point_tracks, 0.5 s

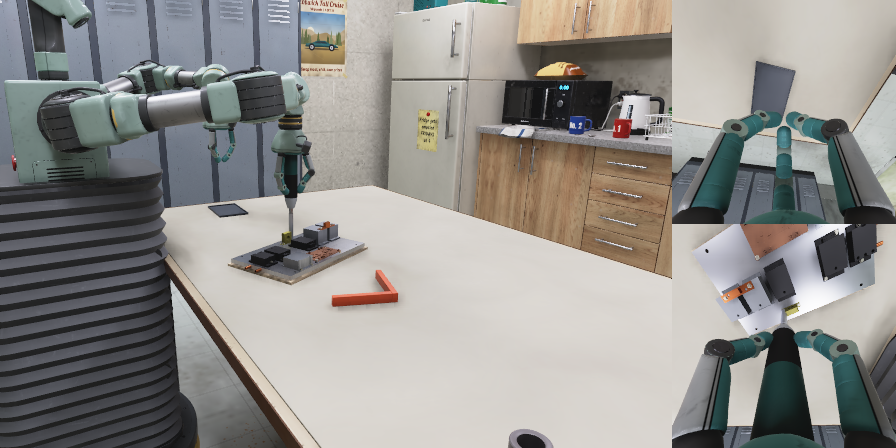R -116 -92 1287, -2 96 27, -100 -2 -1, 27, tips 0 -22 146, 19 10 146, -17 11 145. L -368 -211 1600, -1 96 27, -32 26 -91, 8, tips 0 12 147, 10 -6 146, -11 -6 146. Base. Camera 421, 1 -96 -27
0: (289.4, 139.5, 1.254)
1: (298.7, 187.0, 1.287)
2: (280.3, 186.6, 1.286)
3: (0.000, -0.022, 0.146)
4: (0.019, 0.010, 0.146)
5: (-0.017, 0.011, 0.145)
10: (217.1, 118.2, 1.567)
11: (216.8, 157.3, 1.587)
12: (221.4, 156.1, 1.612)
13: (0.000, 0.012, 0.147)
14: (0.010, -0.006, 0.146)
15: (-0.011, -0.006, 0.146)
base: (0.000, 0.000, 0.000)

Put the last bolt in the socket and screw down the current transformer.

0: (289.4, 141.4, 1.255)
1: (295.8, 188.7, 1.288)
2: (283.3, 188.5, 1.288)
3: (0.000, 0.009, 0.128)
4: (-0.018, -0.011, 0.117)
5: (0.018, -0.013, 0.113)
10: (217.2, 118.2, 1.567)
11: (216.8, 157.3, 1.587)
12: (221.4, 156.1, 1.612)
